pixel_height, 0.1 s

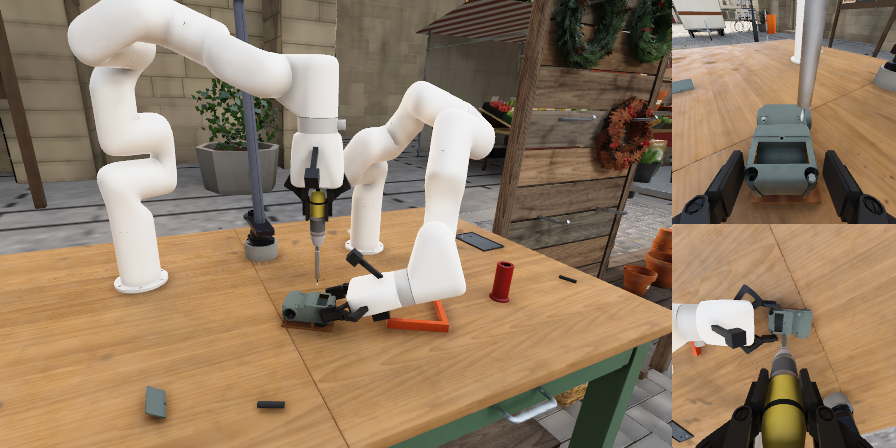R -31 219 719, 1 100 1, -100 1 6, 31. L 1 430 703, -93 34 13, 14 0 99, 78. Camera 480, 1 33 94, 100 -3 0

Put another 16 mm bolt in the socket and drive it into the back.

R306210250500507501469 L322303045500500500500
